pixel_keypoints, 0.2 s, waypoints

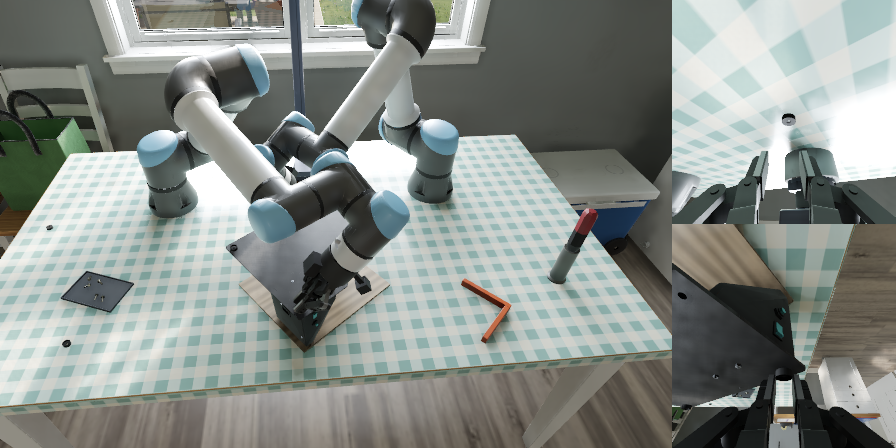R -67 157 879, -58 64 50, 10 66 -74, 17. L -120 -82 1291, 24 25 94, -91 -28 31, 32. Camera 1638, 1 -74 -67

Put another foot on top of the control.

R500561502467605499467622505 L446438500
